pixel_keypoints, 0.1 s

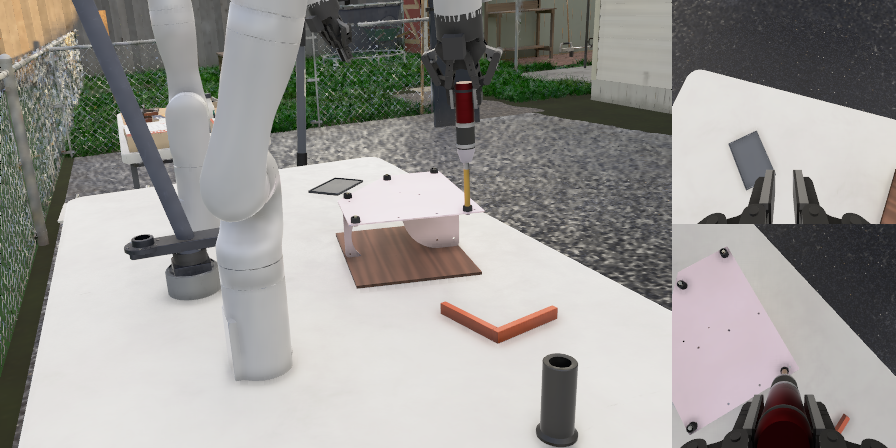R 220 -223 1144, 18 82 54, 92 6 -39, 32. L 19 -439 1697, 41 76 50, 56 23 -80, 14. Camera 510, -6 -95 -32

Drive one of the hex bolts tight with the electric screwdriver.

R621205500615308498638308502 L487176500
